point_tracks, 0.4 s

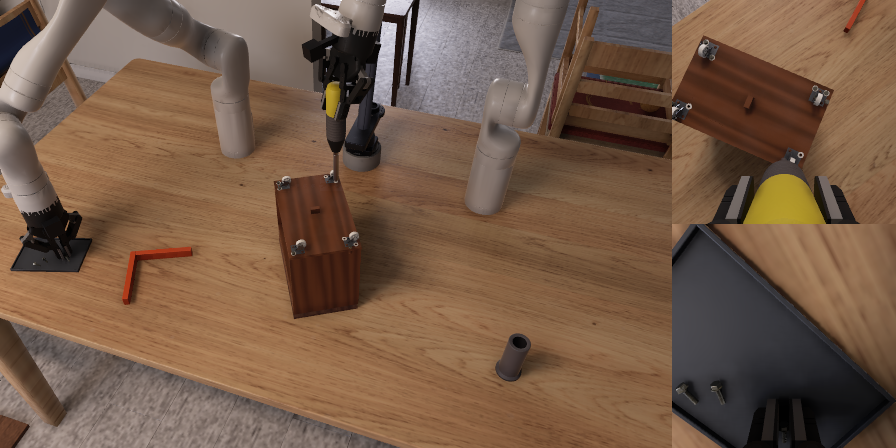R -601 54 1259, 0 70 71, 75 -47 46, 6. L -1 -221 1047, -26 79 55, -58 -59 57, 37. Camera 967, 1 -70 -71
0: (41.0, 208.2, 1.174)
1: (54.8, 250.5, 1.253)
2: (66.5, 244.7, 1.265)
10: (352.6, 37.9, 0.980)
11: (325.6, 94.7, 1.063)
12: (343.6, 109.2, 1.031)

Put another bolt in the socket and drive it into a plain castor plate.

0: (41.0, 208.3, 1.174)
1: (54.9, 250.5, 1.253)
2: (66.5, 244.8, 1.265)
10: (352.9, 40.0, 0.982)
11: (327.9, 97.7, 1.062)
12: (342.2, 109.4, 1.037)
